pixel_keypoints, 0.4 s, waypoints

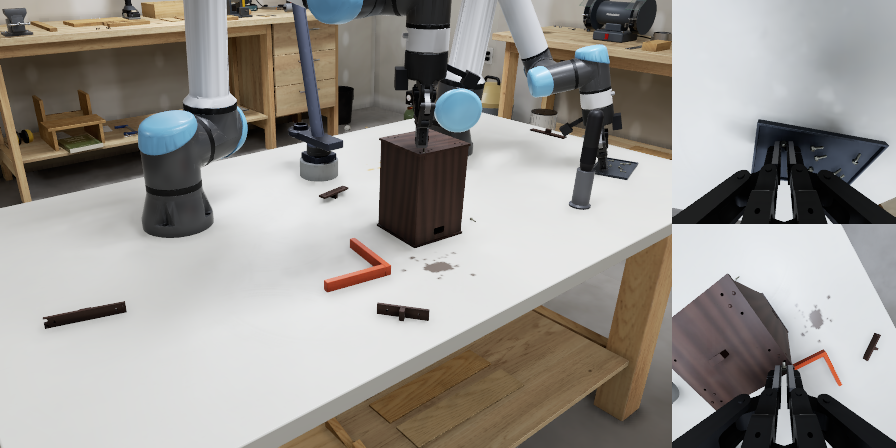R 159 -168 1113, 0 91 42, -1 42 -91, 6. L 706 -167 1593, 24 92 32, 38 -39 84, 6. Camera 544, 0 -91 -42

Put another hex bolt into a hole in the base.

R588267501583362503585368498 L760334499765397500764403496
